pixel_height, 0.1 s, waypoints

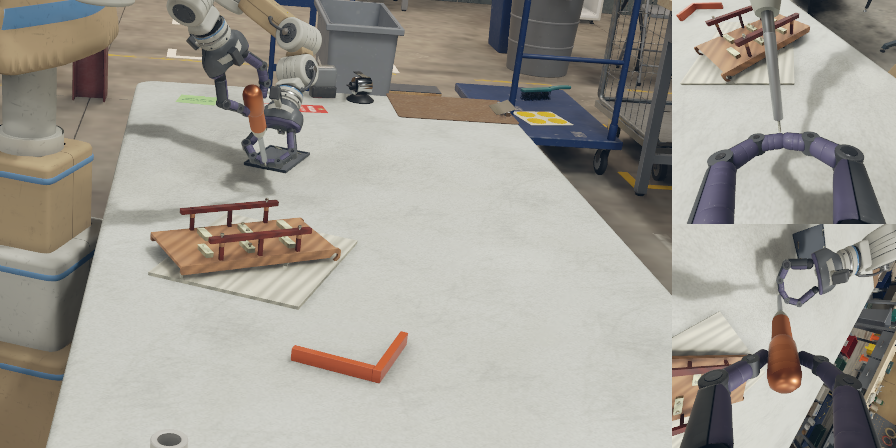R -99 514 1904, 45 79 42, 57 -61 54, 29, tips 0 -24 145, 0 22 146. L -77 679 2033, -20 65 -74, -97 0 26, 0, tips 0 5 129, 0 -5 130. Base. Camera 739, 3 36 93, 100 -9 0

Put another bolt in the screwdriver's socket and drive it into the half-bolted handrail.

R252099226500500500486t500524490i500466484 L264164063500499500500t500506500i500496499 B500500500
